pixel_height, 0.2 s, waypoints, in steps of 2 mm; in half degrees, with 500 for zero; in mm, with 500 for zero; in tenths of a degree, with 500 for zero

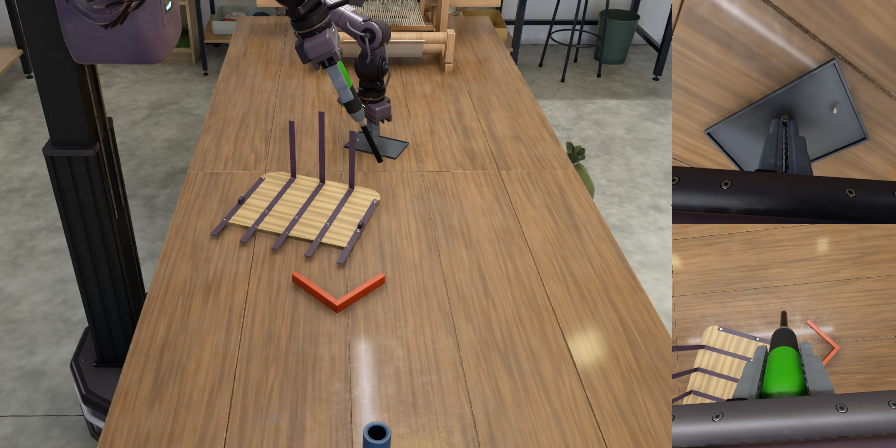R 18 511 1157, 42 91 0, 0 0 -100, 30. L 101 871 1652, 6 100 4, -48 -1 88, 2. Base. Camera 1655, 0 57 82, 100 0 0

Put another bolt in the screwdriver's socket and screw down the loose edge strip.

R344088573500499501470 L373134400500500499498 B500500500
